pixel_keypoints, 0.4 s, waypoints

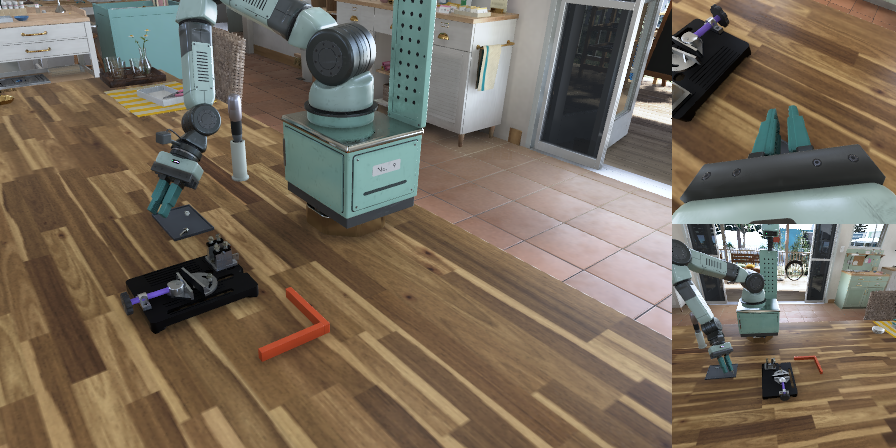R -386 -32 1190, -35 90 -26, -93 -31 18, 16. Camera 613, 1 -88 -47

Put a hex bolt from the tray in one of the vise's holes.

R381401564366465550353463558
